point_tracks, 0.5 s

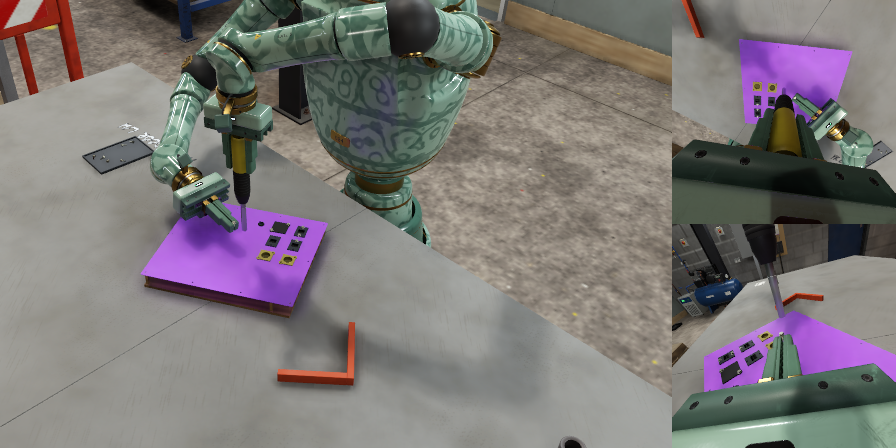R -211 1 1398, 69 61 -39, -70 42 -58, 2. L -173 -110 1262, -4 78 63, -93 -26 27, 30. Base. Camera 972, 4 -78 -63
0: (193.4, 188.0, 1.445)
1: (234.0, 221.1, 1.404)
2: (225.5, 225.7, 1.392)
10: (236.5, 103.7, 1.187)
11: (227.7, 158.9, 1.269)
12: (252.1, 165.5, 1.255)
base: (0.000, 0.000, 0.000)

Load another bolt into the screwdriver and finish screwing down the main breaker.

0: (202.7, 197.1, 1.434)
1: (243.3, 231.0, 1.392)
2: (235.4, 235.3, 1.380)
10: (236.5, 103.2, 1.186)
11: (230.2, 159.0, 1.267)
12: (249.7, 164.4, 1.257)
